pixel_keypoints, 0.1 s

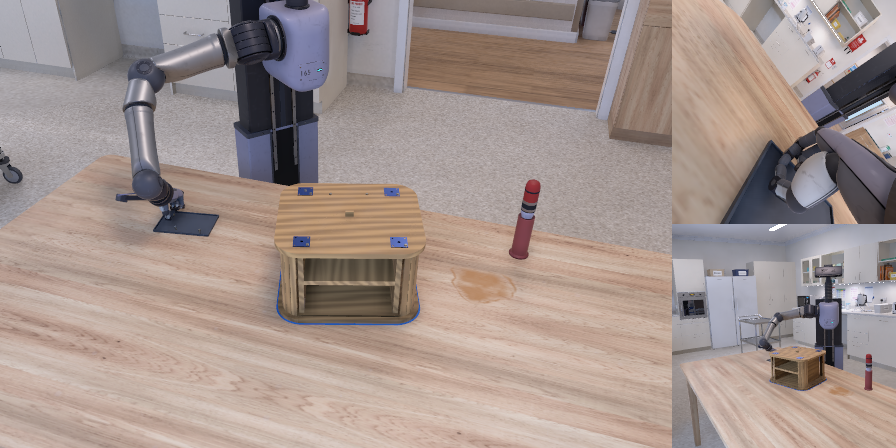R -435 -20 1646, 2 77 64, 21 -63 75, 0, tips 15 34 90, 16 45 91, 6 38 53, -9 36 47. Base. Camera 912, 1 -83 -56

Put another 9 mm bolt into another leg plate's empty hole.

R329432500335492498340482501t500503498i501496498m500499501r500500500 B500500500
